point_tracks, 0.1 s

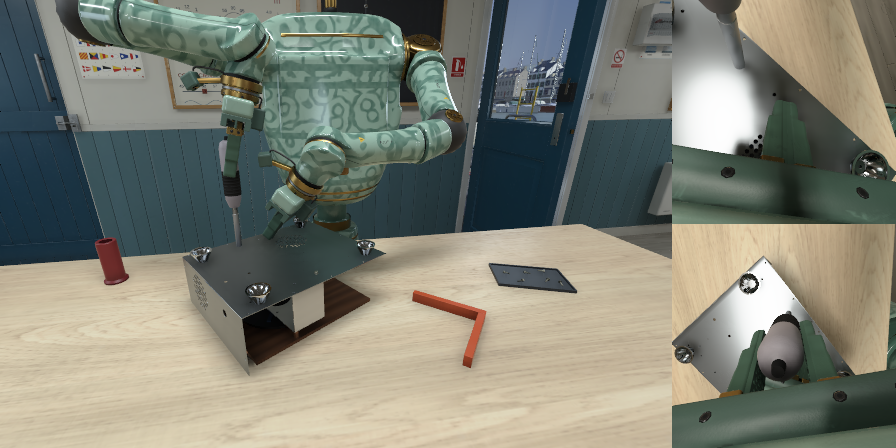R -193 -102 576, -22 94 26, -26 -32 91, 31. L -137 17 653, -56 69 45, 30 -34 89, 0. Base. Camera 364, -1 -94 -35
0: (239.0, 99.1, 0.545)
1: (229.0, 169.5, 0.553)
2: (230.3, 165.2, 0.600)
10: (298.8, 188.5, 0.599)
11: (271.6, 229.4, 0.662)
12: (266.8, 232.9, 0.644)
base: (0.000, 0.000, 0.000)

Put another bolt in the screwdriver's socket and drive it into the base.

0: (238.9, 98.7, 0.542)
1: (229.1, 169.0, 0.555)
2: (230.1, 165.5, 0.592)
10: (299.2, 192.6, 0.602)
11: (272.8, 233.5, 0.665)
12: (268.1, 237.1, 0.647)
